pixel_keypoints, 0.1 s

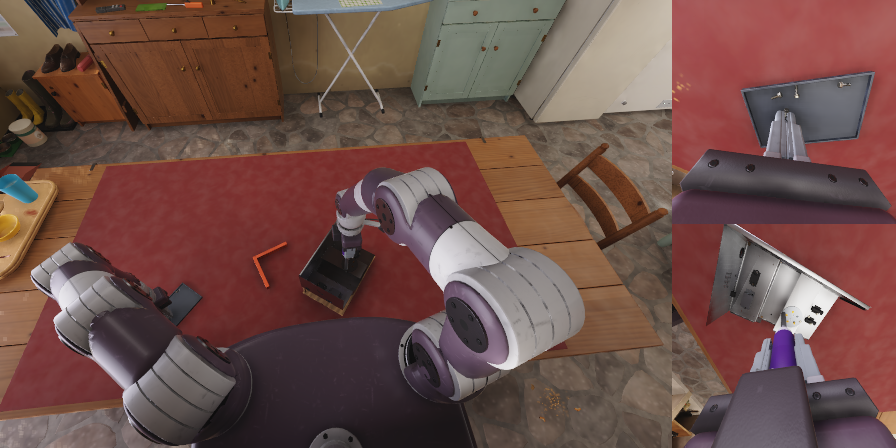R 36 71 844, 0 54 84, -13 -84 53, 31. L -548 295 936, 5 58 81, 77 -53 34, 2. Base. Camera 1725, 0 -54 -84

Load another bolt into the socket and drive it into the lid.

R513503500513544503510526497 L310614501334633499330636503 B500500500
